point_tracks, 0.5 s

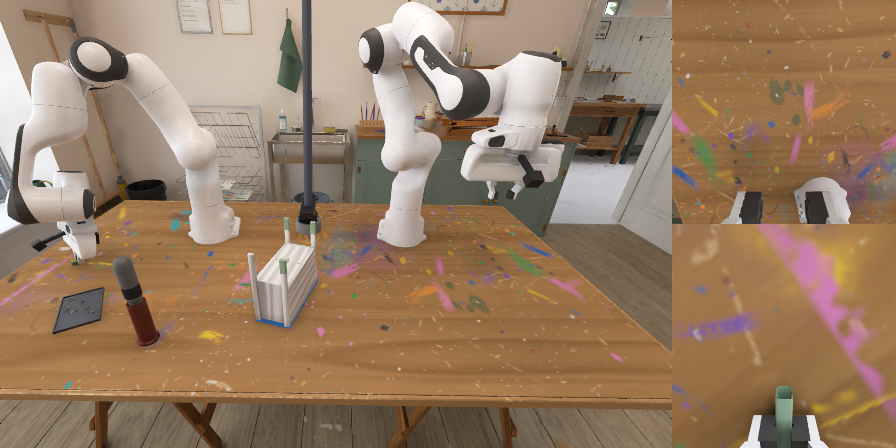R -832 111 1019, -14 94 30, -78 -29 56, 8. L 384 -70 722, -2 89 45, -100 -2 0, 27. Camera 591, 1 -89 -45
0: (75.0, 222.3, 0.983)
1: (80.4, 258.7, 1.011)
2: (77.6, 255.6, 1.026)
10: (516.0, 139.8, 0.668)
11: (491.4, 192.4, 0.722)
12: (511.9, 192.8, 0.722)

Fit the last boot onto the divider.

0: (69.6, 205.7, 0.952)
1: (75.5, 243.2, 0.984)
2: (73.6, 241.1, 0.995)
10: (516.1, 139.8, 0.668)
11: (491.4, 192.4, 0.722)
12: (512.0, 192.8, 0.722)
